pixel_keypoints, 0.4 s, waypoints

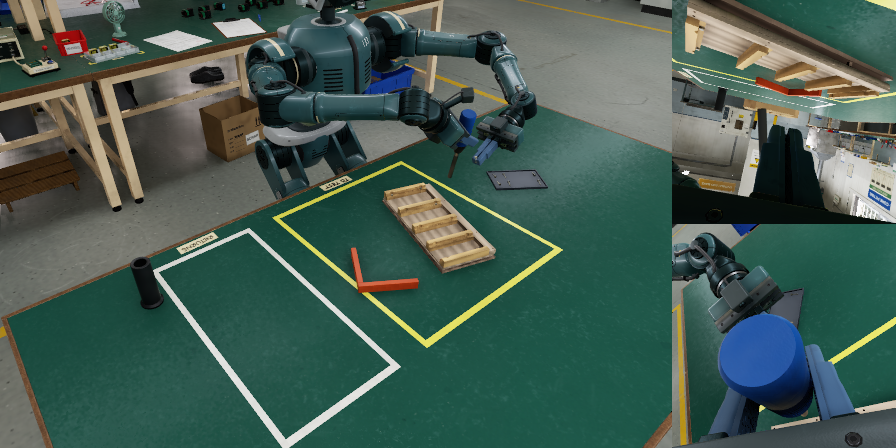R 305 -206 1167, 70 15 70, 37 76 -54, 35. L 367 -167 1292, -65 72 -24, 69 43 -59, 2. Base. Camera 1535, -1 -80 -60

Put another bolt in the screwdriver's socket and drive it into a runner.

R605306500635319485641325499 L667355500643403502638401498 B500500500
